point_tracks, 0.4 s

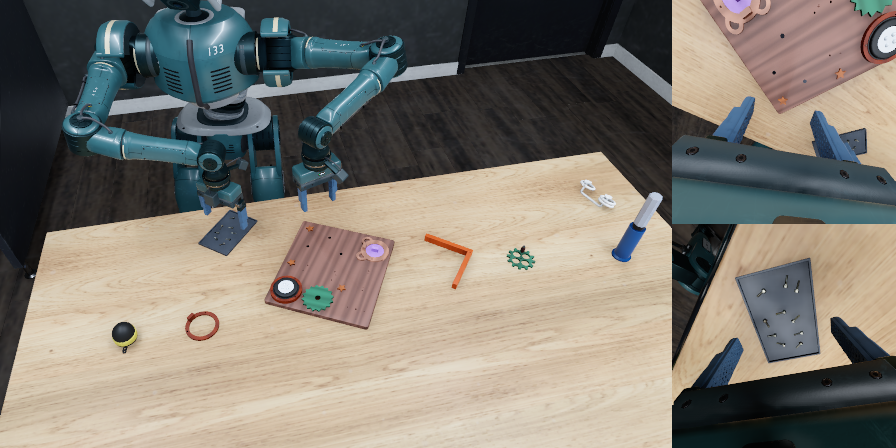R -301 -19 1397, 0 71 71, 89 32 -33, 110. L -45 -59 1305, 1 70 72, -87 36 -34, 70. Base. Camera 1044, -1 -70 -72
0: (217.1, 182.4, 1.312)
1: (205.2, 208.5, 1.419)
2: (244.2, 223.8, 1.376)
10: (315.7, 162.6, 1.219)
11: (301.5, 205.8, 1.290)
12: (332.7, 193.5, 1.321)
base: (0.000, 0.000, 0.000)

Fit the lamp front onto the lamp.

0: (217.1, 182.5, 1.312)
1: (205.2, 208.6, 1.419)
2: (244.2, 223.9, 1.376)
10: (315.7, 162.6, 1.220)
11: (301.5, 205.8, 1.290)
12: (332.7, 193.5, 1.321)
base: (0.000, 0.001, 0.028)
